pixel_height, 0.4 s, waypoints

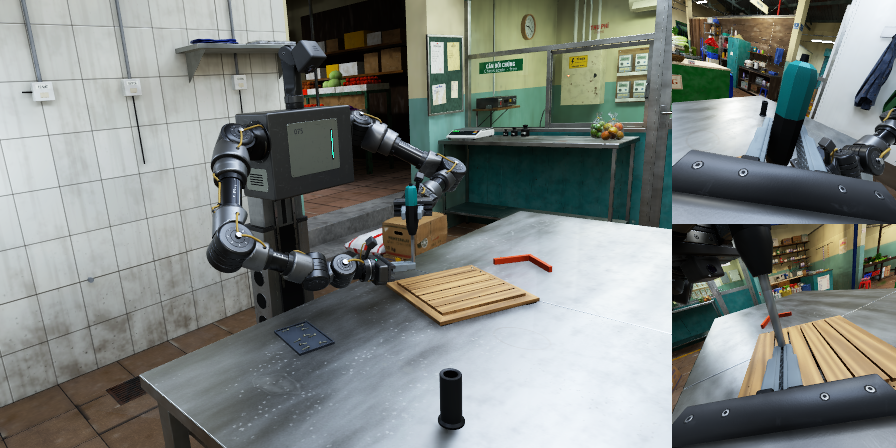R 178 491 1361, 94 10 32, 32 0 -95, 2. L 186 342 1357, -19 1 -98, -98 0 19, 32. Base. Camera 588, -2 25 97, 100 7 0

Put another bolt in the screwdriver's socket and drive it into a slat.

R409265096500500500508 L410214246500500500468 B500500500
